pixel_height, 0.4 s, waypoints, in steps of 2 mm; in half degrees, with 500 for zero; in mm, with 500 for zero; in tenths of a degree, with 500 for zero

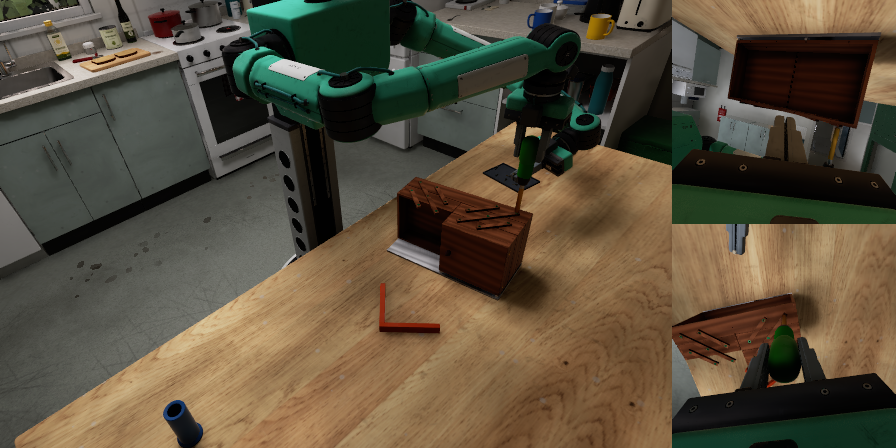R 356 462 779, 0 100 0, 76 0 -66, 34. L 405 613 925, -87 33 -36, 39 3 -92, 2. Base. Camera 1544, -6 61 79, 100 10 0

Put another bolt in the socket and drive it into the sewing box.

R528154539500500500466 L519178475490503518499 B500500500
